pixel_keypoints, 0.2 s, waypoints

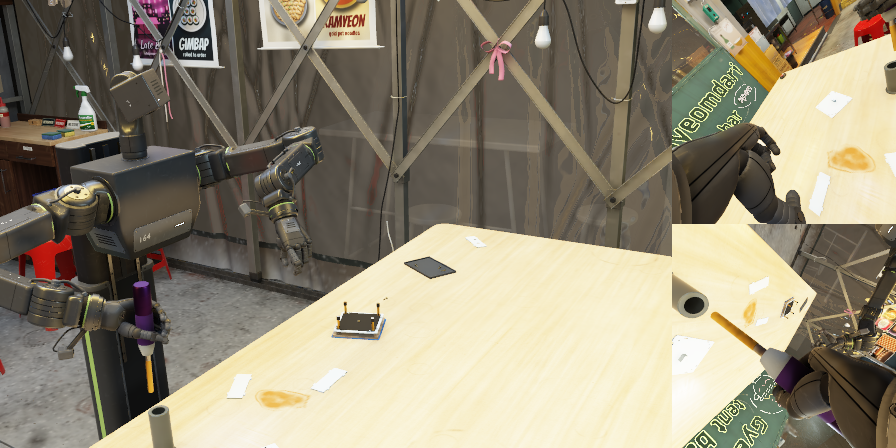R -311 206 1285, 87 39 -31, 39 -16 91, 0, tips 12 41 101, 18 43 104, 3 38 101, -10 41 103, -23 39 90. L -98 105 1559, 5 95 31, -43 -26 86, 31, tips 12 -10 91, 13 -70 92, 5 -37 62, -8 -34 56, -18 -33 50. Base. Camera 837, -5 -95 -31

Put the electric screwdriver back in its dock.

R279640506326685504334678507t508525485i498477485m500497498r500502500l501498499 L450492500449564502459577498t500500500i499500500m500500501r500500500l500500500 B500499500
